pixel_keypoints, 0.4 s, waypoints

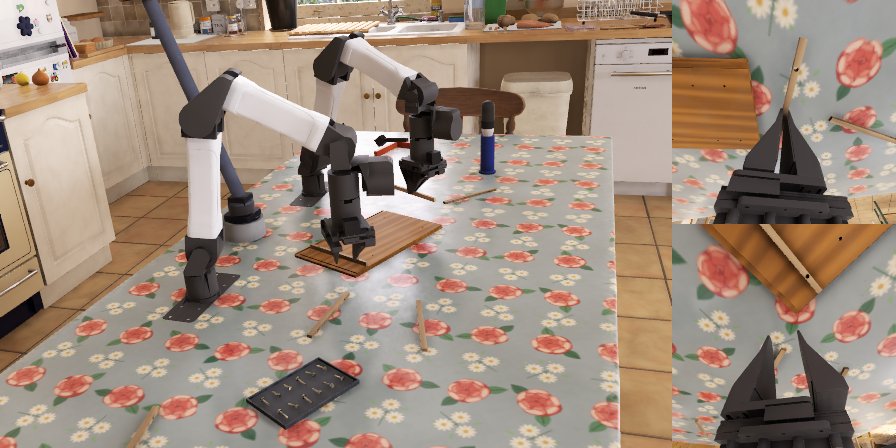R 18 65 1349, 8 92 38, 97 -15 17, 34. L 186 -85 1679, 7 93 37, 80 -28 53, 5. Camera 1389, -7 -92 -38

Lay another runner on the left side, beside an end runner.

R501478463492565469520564459 L567394463570464463566468464
